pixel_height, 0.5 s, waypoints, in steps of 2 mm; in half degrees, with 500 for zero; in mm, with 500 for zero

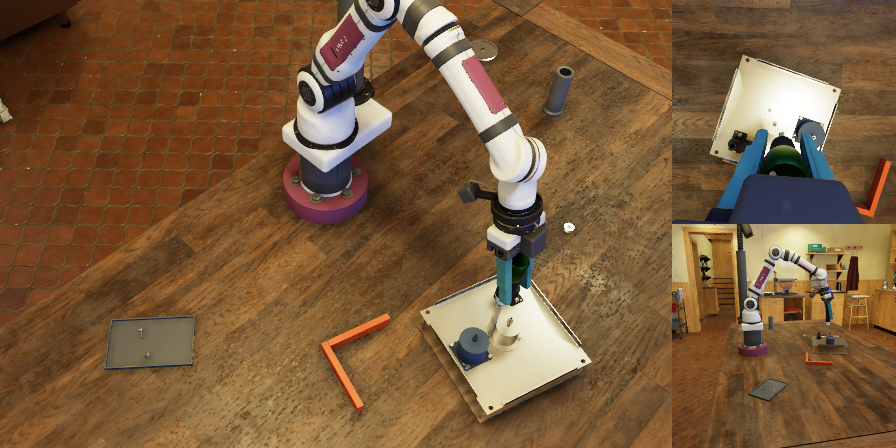R 288 916 583, 17 97 -20, -76 0 -65, 34. Camera 1880, 1 79 61, 100 -2 0

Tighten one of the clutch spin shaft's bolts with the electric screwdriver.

R513290477500500500490
